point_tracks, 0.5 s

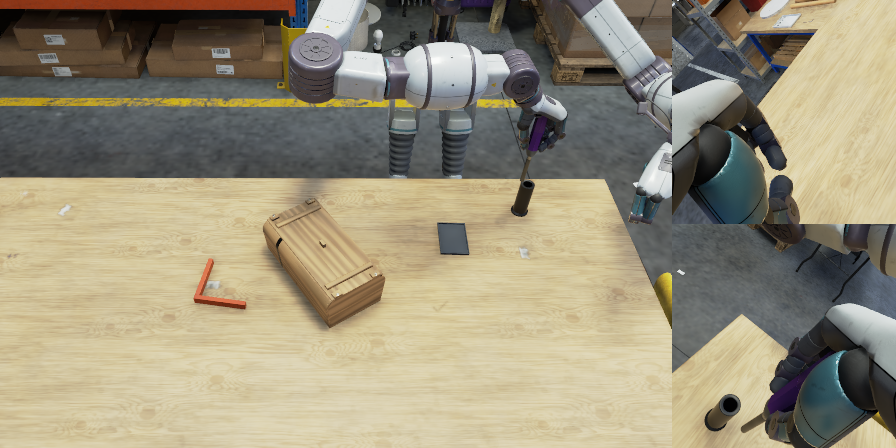R 498 -205 1530, -5 68 73, 99 -9 14, 19, tips 22 37 153, 33 77 155, 9 77 155. L 659 -20 1333, 0 69 73, 50 -63 59, 0, tips 24 -44 133, 27 -73 135, 9 -54 93. Base. Camera 1260, 1 -68 -73
0: (547.1, 102.2, 1.442)
1: (525.4, 142.1, 1.527)
2: (540.1, 141.0, 1.533)
3: (0.022, 0.037, 0.153)
4: (0.033, 0.077, 0.155)
5: (0.009, 0.077, 0.155)
10: (657.0, 173.0, 1.246)
11: (636.7, 211.0, 1.339)
12: (634.8, 216.7, 1.327)
13: (0.024, -0.044, 0.133)
14: (0.027, -0.073, 0.135)
15: (0.009, -0.054, 0.093)
base: (0.000, 0.000, 0.000)

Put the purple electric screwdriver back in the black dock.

0: (553.2, 103.8, 1.492)
1: (535.2, 142.2, 1.578)
2: (543.8, 141.4, 1.582)
3: (0.022, 0.053, 0.148)
4: (0.031, 0.069, 0.152)
5: (0.009, 0.071, 0.152)
10: (656.8, 172.9, 1.246)
11: (636.5, 210.9, 1.339)
12: (634.6, 216.6, 1.327)
13: (0.025, -0.044, 0.133)
14: (0.027, -0.072, 0.135)
